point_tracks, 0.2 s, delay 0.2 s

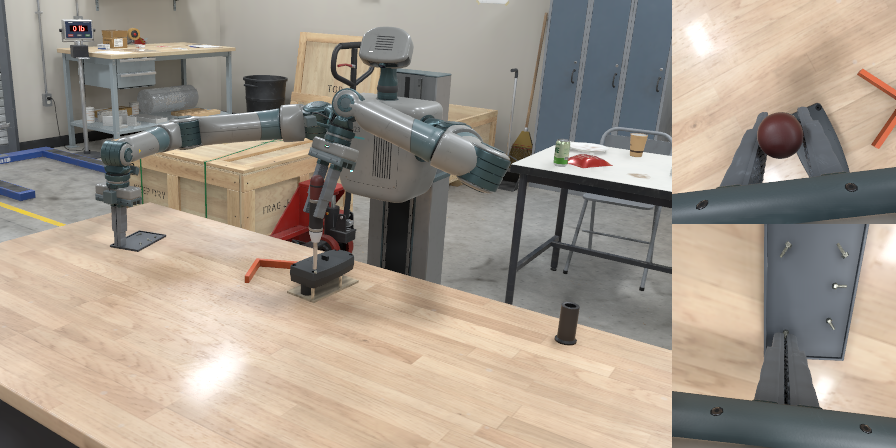R -625 51 2075, -5 96 28, 90 16 -40, 2. L -51 -32 1690, -32 94 10, -57 -28 77, 33. Camera 730, 3 -95 -31
0: (117.6, 200.5, 2.041)
1: (116.3, 239.9, 2.079)
2: (122.1, 241.2, 2.071)
10: (329.6, 161.0, 1.678)
11: (307.3, 206.5, 1.711)
12: (319.7, 212.4, 1.669)

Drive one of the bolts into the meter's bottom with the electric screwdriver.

0: (116.9, 192.1, 2.034)
1: (115.7, 231.9, 2.072)
2: (121.2, 233.1, 2.064)
10: (329.6, 160.5, 1.677)
11: (309.4, 207.0, 1.703)
12: (317.6, 210.9, 1.676)
